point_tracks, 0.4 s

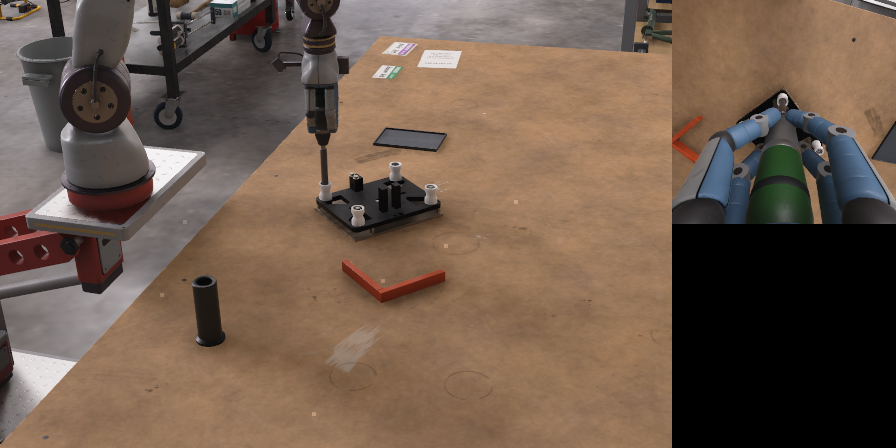R -24 -190 1966, 4 88 47, 8 -47 88, 4, tips 21 -10 144, 18 10 145, -18 3 145, -18 -7 146. Base. Camera 928, -4 -88 -46
0: (319.4, 63.7, 1.910)
1: (322.0, 126.1, 1.955)
2: (323.2, 121.3, 1.976)
3: (0.021, -0.010, 0.144)
4: (0.018, 0.010, 0.145)
5: (-0.018, 0.003, 0.145)
6: (-0.018, -0.007, 0.146)
base: (0.000, 0.000, 0.000)

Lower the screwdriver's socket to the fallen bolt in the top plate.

0: (319.4, 62.7, 1.909)
1: (322.0, 124.7, 1.956)
2: (323.0, 120.7, 1.974)
3: (0.019, 0.011, 0.132)
4: (0.018, -0.023, 0.124)
5: (-0.018, -0.028, 0.122)
6: (-0.018, 0.026, 0.123)
